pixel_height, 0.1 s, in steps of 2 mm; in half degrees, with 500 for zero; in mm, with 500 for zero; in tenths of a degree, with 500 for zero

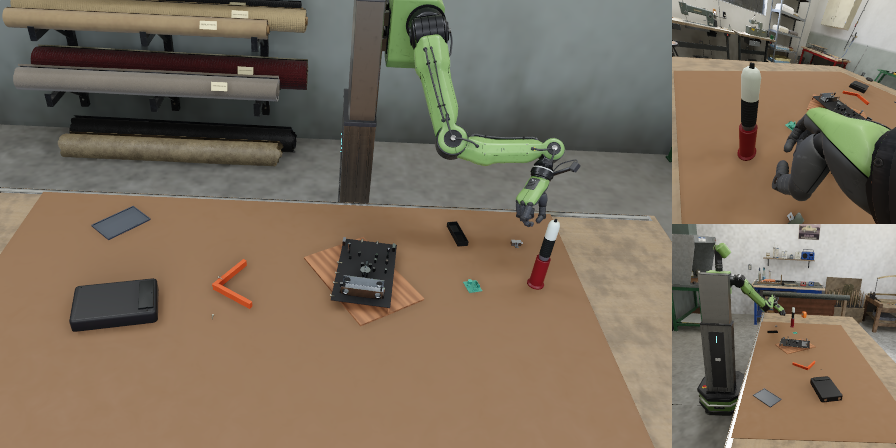R 623 1066 1442, 17 94 -30, -80 -5 -60, 7, tips 18 31 107, 18 63 108, 6 43 74, -10 40 66. Base. Camera 1953, 3 60 80, 100 -4 0

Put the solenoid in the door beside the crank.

R530228435502482505501t500500500i500500500m500500500r500500500 B500500500
